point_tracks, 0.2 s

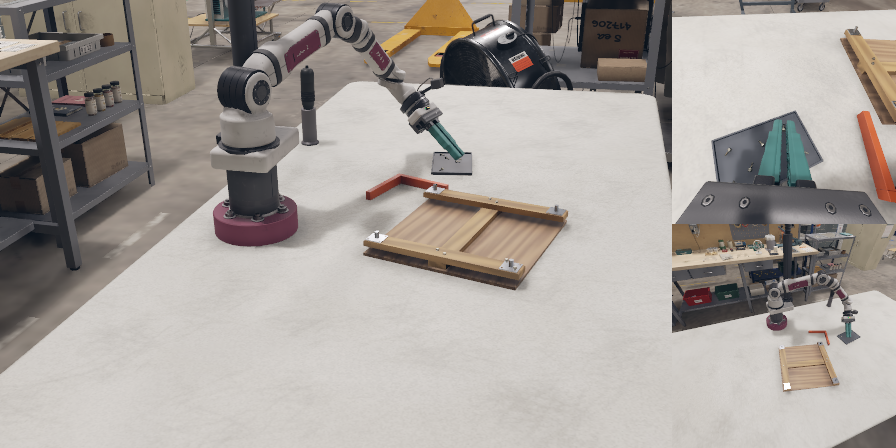R 288 -167 1848, 63 76 -13, -59 36 -73, 6. Camera 1419, -4 -91 -41
0: (423.5, 114.9, 1.864)
1: (458.8, 151.0, 1.857)
2: (453.6, 154.2, 1.838)

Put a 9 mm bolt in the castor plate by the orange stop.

0: (426.9, 104.9, 1.827)
1: (458.1, 145.5, 1.825)
2: (453.8, 147.9, 1.811)
